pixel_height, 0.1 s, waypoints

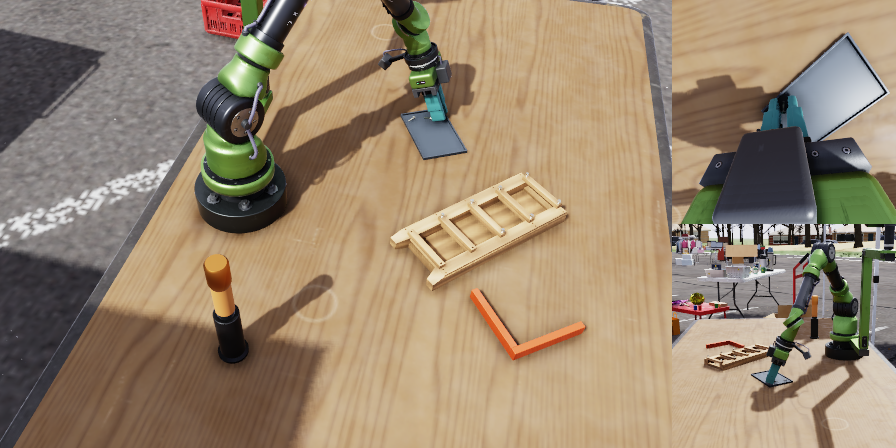R 231 868 1113, 36 93 -11, -30 0 -96, 13. Camera 888, 1 74 67, 100 -1 0

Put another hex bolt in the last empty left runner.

R438111020500501500496
